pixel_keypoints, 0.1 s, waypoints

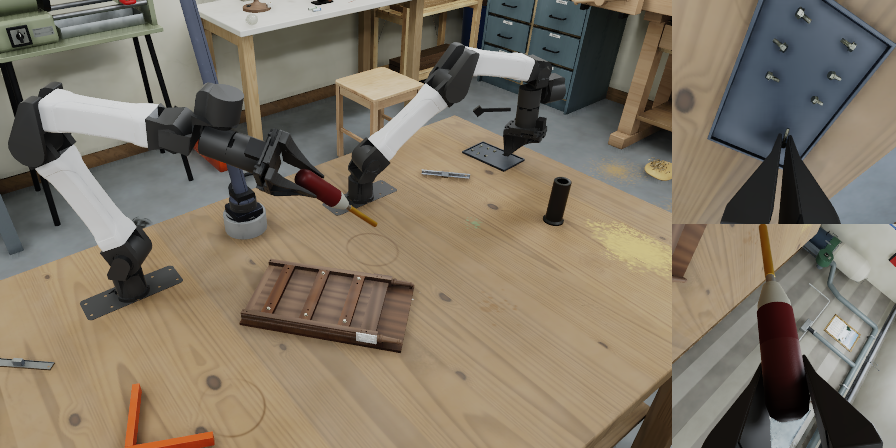R -38 -68 977, 94 34 -4, 35 -92 20, 35. L 483 -204 1595, 6 84 53, 55 -47 68, 6. Camera 782, -2 -82 -58

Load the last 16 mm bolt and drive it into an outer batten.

R413404500473458501483421500 L674332501671391498667394503
